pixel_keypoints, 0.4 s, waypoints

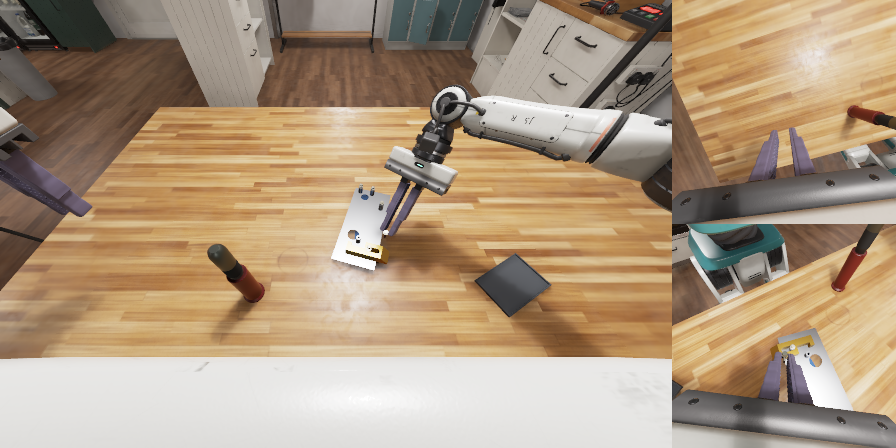R 123 8 515, -33 83 45, -75 -52 41, 11. L -442 -30 373, 0 57 82, 99 12 -8, 20. Base. Head 0 55. Camera 521, 0 -57 -82

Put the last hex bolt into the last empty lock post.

R550428594533501547525495538 L145379501246474501225470501 B500500500
